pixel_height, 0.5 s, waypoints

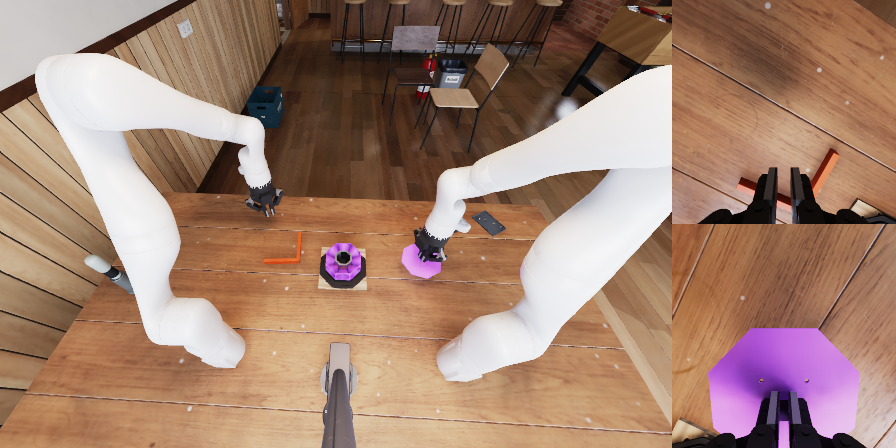R 283 686 412, 0 100 0, 46 0 -89, 7. L -238 658 580, 0 100 0, 89 0 46, 11. Camera 819, 0 79 62, 100 0 0

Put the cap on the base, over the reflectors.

R381249142500437501494 L268209161
